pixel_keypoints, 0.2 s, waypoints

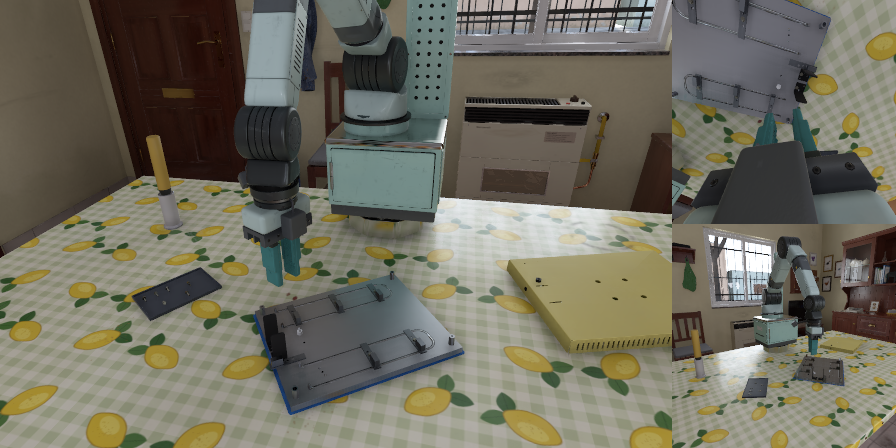R -83 75 695, 3 89 46, -67 36 -65, 26. Camera 1282, -4 -88 -46

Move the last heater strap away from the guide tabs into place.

R438459473459559465431570486
